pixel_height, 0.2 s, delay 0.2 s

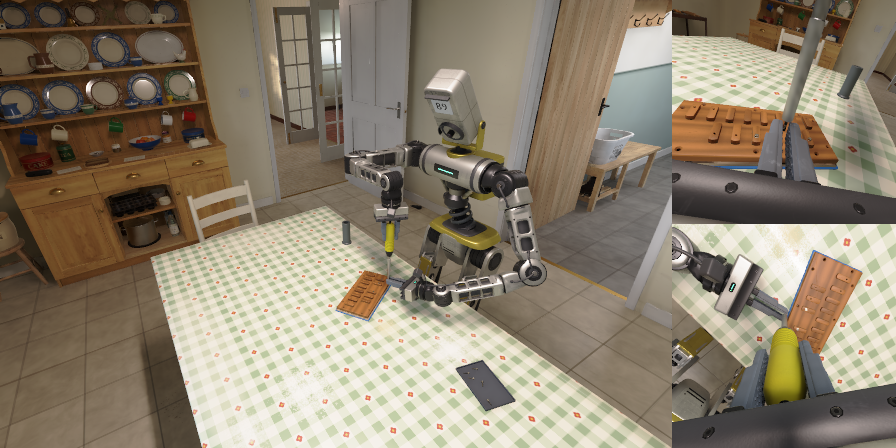R 161 656 1120, 0 100 -1, -99 0 -10, 32. L 168 850 1117, -76 15 63, 64 -1 77, 6. Base. Camera 936, -2 47 88, 100 5 0

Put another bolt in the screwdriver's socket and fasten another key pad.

R389235281500500500468 L392281087500500500509 B500500500
